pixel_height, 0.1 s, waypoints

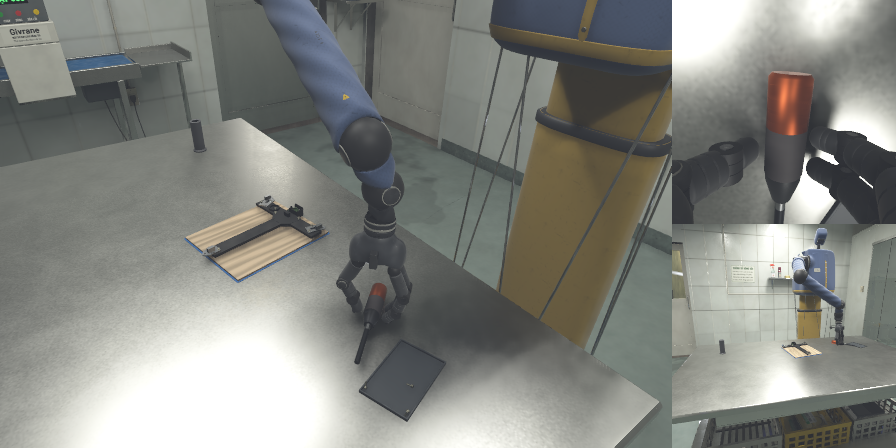R 78 644 689, -3 99 -10, 96 0 -26, 43, tips 0 -34 176, 15 32 178, -15 32 178. Base. Camera 669, 0 54 84, 100 0 0

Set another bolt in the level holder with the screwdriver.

R372306024508501498499t500500500i500500500m500500500 B500500500
